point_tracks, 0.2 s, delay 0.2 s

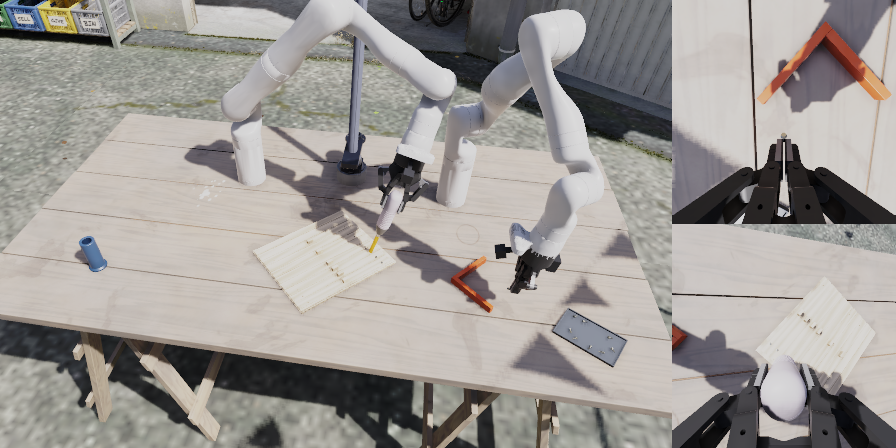R 147 -57 1262, -30 87 39, -94 -33 -1, 35. L 451 151 1220, -14 71 69, 16 -67 72, 2. Camera 1017, 0 -73 -68
0: (409.5, 157.9, 1.214)
1: (402.6, 204.4, 1.262)
2: (382.3, 197.4, 1.261)
10: (537.3, 251.4, 1.138)
11: (516.2, 280.5, 1.228)
12: (517.2, 287.2, 1.212)

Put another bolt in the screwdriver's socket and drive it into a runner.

0: (422.2, 161.7, 1.216)
1: (408.6, 206.7, 1.263)
2: (392.6, 199.6, 1.259)
10: (505.6, 240.2, 1.167)
11: (478.2, 267.0, 1.256)
12: (478.6, 272.9, 1.241)
